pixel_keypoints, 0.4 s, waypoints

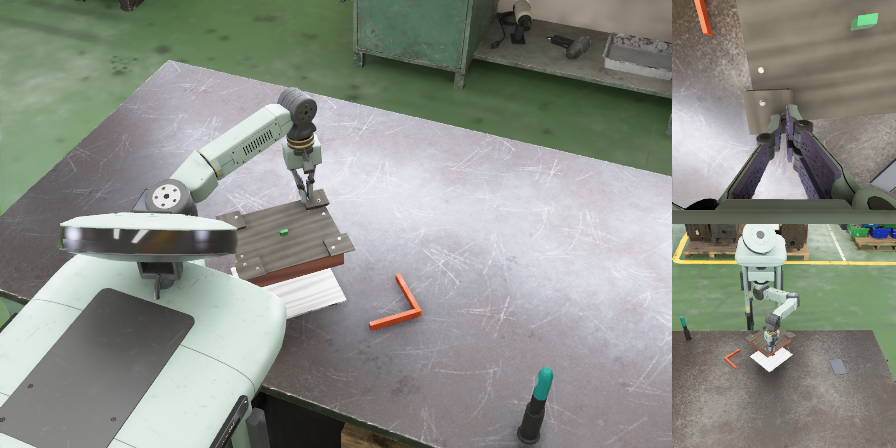R -73 -78 1882, 6 75 66, -97 20 -15, 5. Base. Camera 1448, -1 -73 -69

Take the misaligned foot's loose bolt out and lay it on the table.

R464392500471449501465454499
